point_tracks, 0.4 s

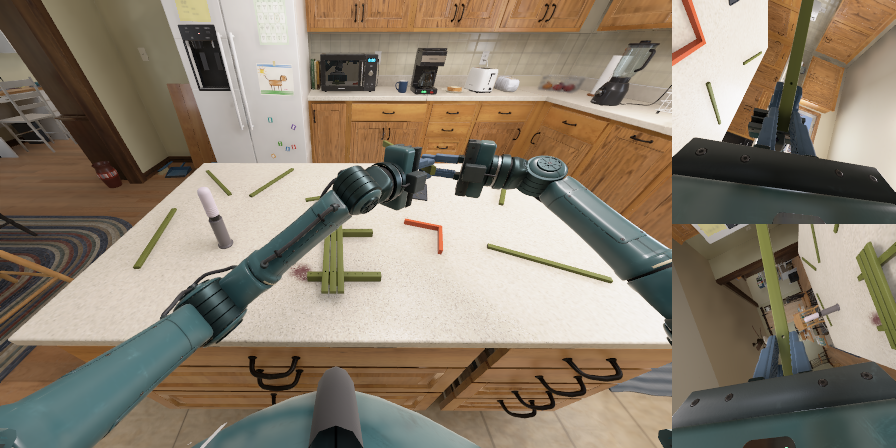R 205 -137 511, -90 -22 39, 0 87 50, 17. L 191 -117 474, 76 -31 58, 1 -87 -49, 18. Base. Head 0 39. Camera 530, 0 -78 -63
0: (485.7, 169.6, 0.465)
1: (426.6, 154.6, 0.502)
2: (423.4, 170.7, 0.520)
10: (390.1, 179.0, 0.405)
11: (426.9, 158.9, 0.465)
12: (423.2, 176.6, 0.483)
base: (0.000, 0.000, 0.000)
head: (0.000, 0.678)

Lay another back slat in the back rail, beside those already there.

0: (485.5, 170.1, 0.465)
1: (426.1, 156.8, 0.504)
2: (423.6, 169.5, 0.519)
10: (390.2, 178.2, 0.404)
11: (426.6, 160.4, 0.466)
12: (423.8, 173.8, 0.480)
